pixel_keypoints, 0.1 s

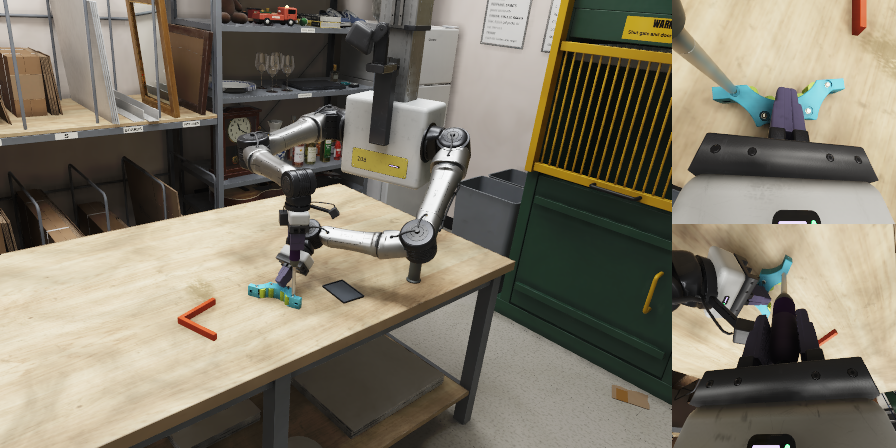R -110 51 1469, -7 92 39, 22 40 -89, 29. L -160 167 1569, -50 79 -36, -81 -28 51, 0. Base. Camera 834, 7 -92 -39

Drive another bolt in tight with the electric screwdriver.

R462465502459523494461528511 L466536502443585502449588502
